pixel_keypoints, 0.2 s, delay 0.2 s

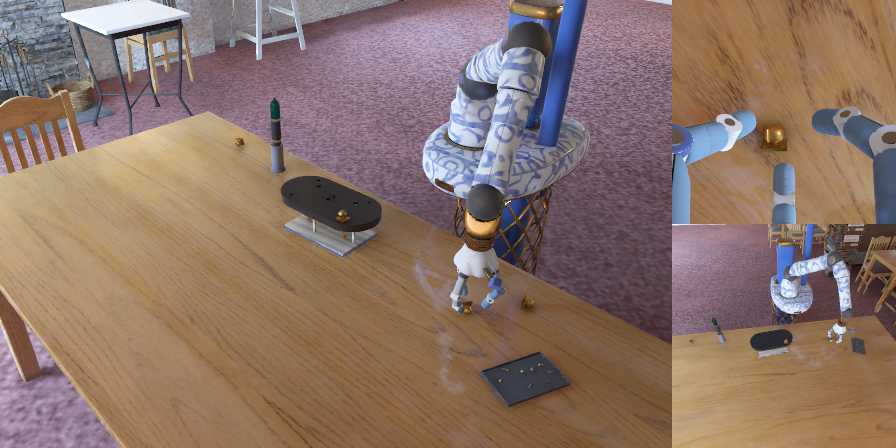R 295 167 1351, 0 84 54, -96 -16 25, 49, tips 0 -33 146, 28 16 147, -28 16 147. Base. Camera 933, 0 -84 -54

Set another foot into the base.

R640549503648619503619611502t500503500i496497499m505497499
